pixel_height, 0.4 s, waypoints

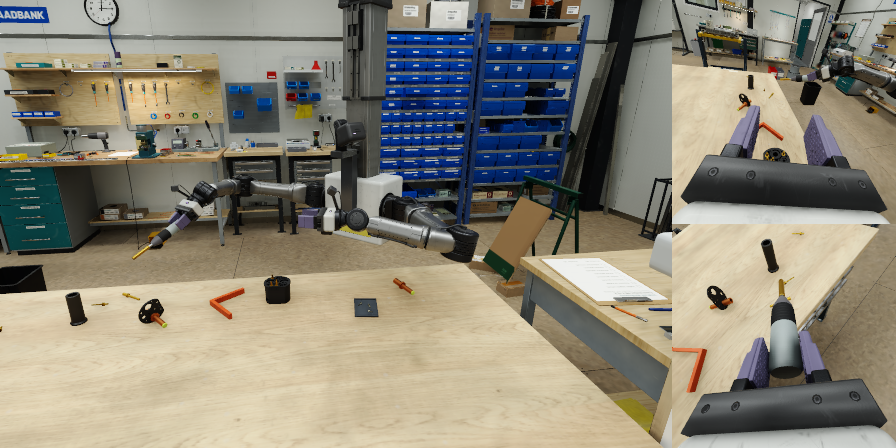R -624 473 1441, -49 55 -67, -81 0 59, 37. L -106 379 1199, -99 -1 13, 13 0 99, 56. Base. Camera 689, 0 32 95, 100 1 0

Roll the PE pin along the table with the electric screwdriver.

R176239171503508498463 L303217311
